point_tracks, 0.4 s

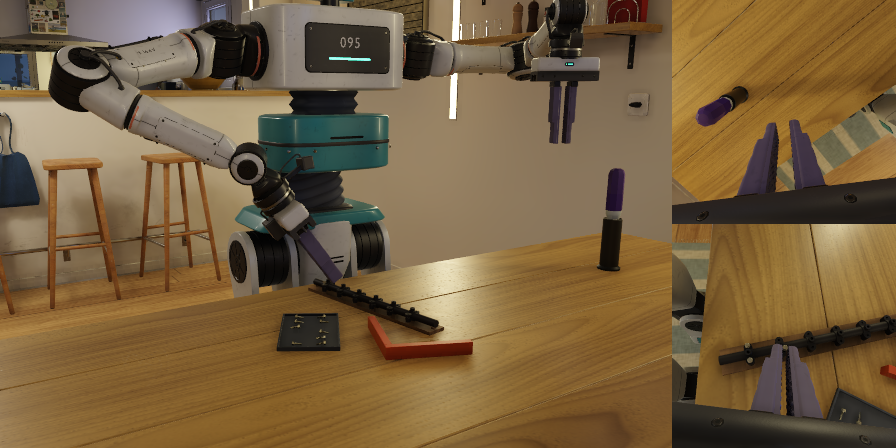R -6 91 1156, 55 75 36, 34 19 -92, 6. L 480 -184 1335, 0 98 20, -100 1 -2, 15. Base. Camera 379, 0 -98 -20
0: (294.4, 223.6, 1.113)
1: (329.3, 270.3, 1.168)
2: (334.1, 274.1, 1.144)
10: (563.0, 79.3, 1.311)
11: (551.0, 136.8, 1.335)
12: (567.3, 136.8, 1.336)
base: (0.000, 0.000, 0.000)

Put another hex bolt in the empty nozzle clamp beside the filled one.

0: (292.7, 232.9, 1.118)
1: (330.1, 278.1, 1.170)
2: (333.8, 280.9, 1.151)
10: (563.0, 79.5, 1.311)
11: (551.0, 137.0, 1.335)
12: (567.2, 136.9, 1.336)
